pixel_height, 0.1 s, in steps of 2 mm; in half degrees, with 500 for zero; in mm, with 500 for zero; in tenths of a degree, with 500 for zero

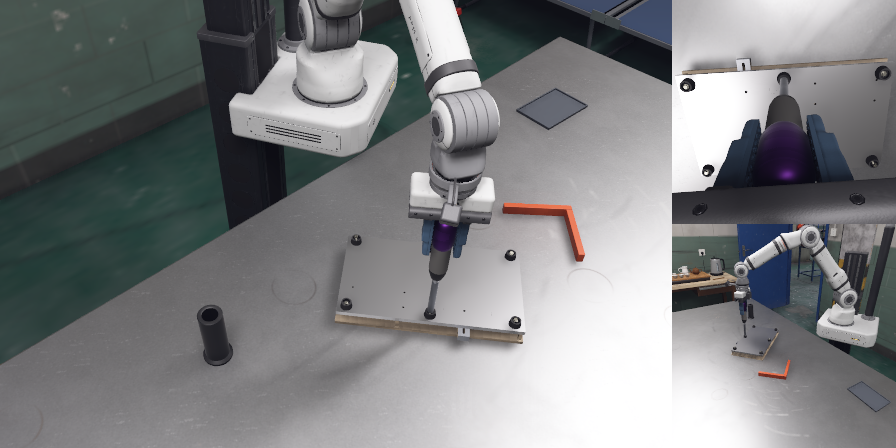R 159 696 651, -1 100 -1, -99 0 11, 34. Base. Camera 1651, 0 71 71, 100 0 0

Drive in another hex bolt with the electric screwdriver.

R441248475500500500466
